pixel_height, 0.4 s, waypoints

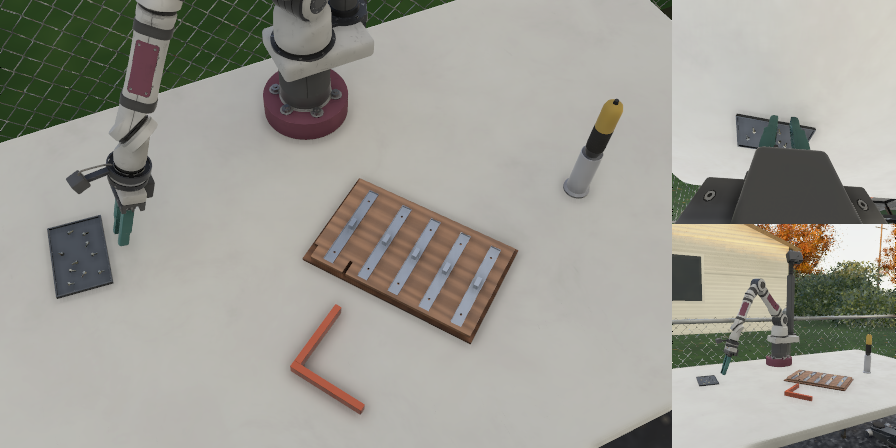R -372 1030 677, -29 95 -15, 45 0 -89, 17. Camera 1071, 0 83 56, 100 0 0

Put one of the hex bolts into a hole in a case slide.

R102234037499503503500
